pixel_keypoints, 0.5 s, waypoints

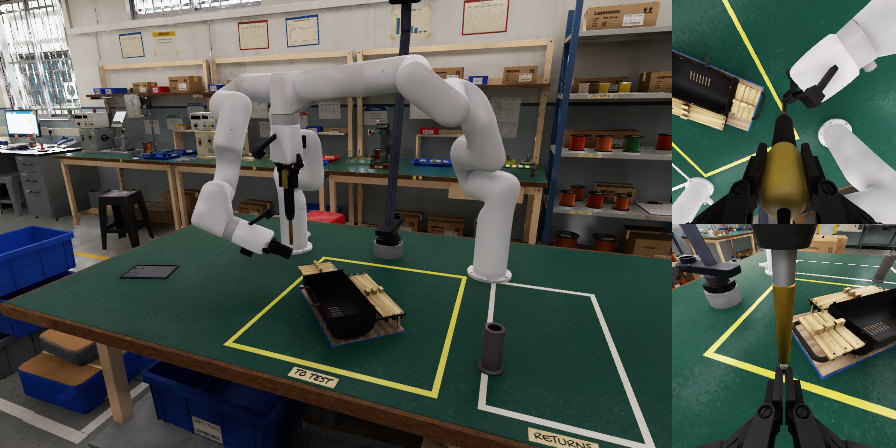R -157 81 1223, 91 40 7, -7 31 -95, 2. L -134 -127 1153, 1 95 31, -66 -22 72, 35. Camera 530, -2 -95 -30

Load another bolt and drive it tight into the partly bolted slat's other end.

R410515500448538496446540503 L451371502450434491454437513
